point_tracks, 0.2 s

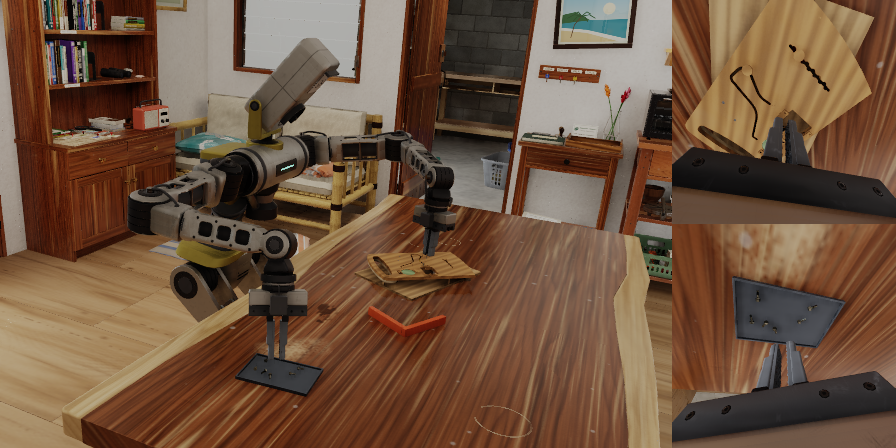R -114 248 1180, -2 100 -2, 99 3 14, 10. L 260 75 1710, -11 96 26, 70 26 -67, 6. Base. Camera 669, 6 -95 -31
0: (277.1, 289.3, 1.182)
1: (267.9, 351.8, 1.178)
2: (283.3, 351.7, 1.182)
10: (434.6, 208.5, 1.679)
11: (431.8, 251.4, 1.701)
12: (424.3, 248.7, 1.719)
base: (0.000, 0.000, 0.000)

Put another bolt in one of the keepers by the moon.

0: (272.3, 299.2, 1.182)
1: (263.2, 361.9, 1.176)
2: (278.8, 361.7, 1.180)
10: (434.7, 208.6, 1.679)
11: (430.9, 251.1, 1.703)
12: (425.2, 249.0, 1.717)
